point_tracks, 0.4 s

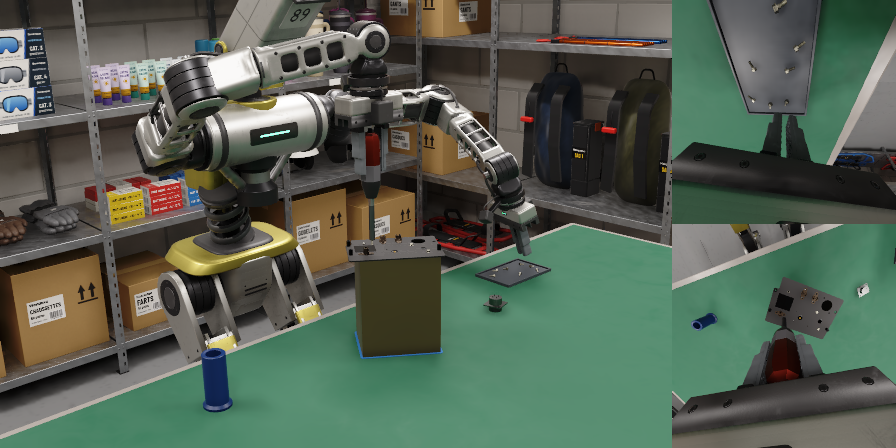R 59 -100 1367, 3 96 29, 81 -20 56, 33. L 432 57 1844, 33 86 40, -41 -25 88, 8. Base. Camera 1420, -4 -95 -30
0: (367.9, 93.9, 1.332)
1: (357.2, 167.0, 1.353)
2: (381.4, 162.1, 1.382)
10: (510.4, 202.5, 1.796)
11: (519.2, 246.1, 1.856)
12: (526.6, 249.5, 1.831)
base: (0.000, 0.000, 0.000)

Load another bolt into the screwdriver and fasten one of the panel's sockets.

0: (367.8, 93.2, 1.332)
1: (359.5, 165.8, 1.355)
2: (379.1, 161.9, 1.379)
10: (510.4, 207.2, 1.798)
11: (519.2, 250.3, 1.859)
12: (526.9, 253.9, 1.833)
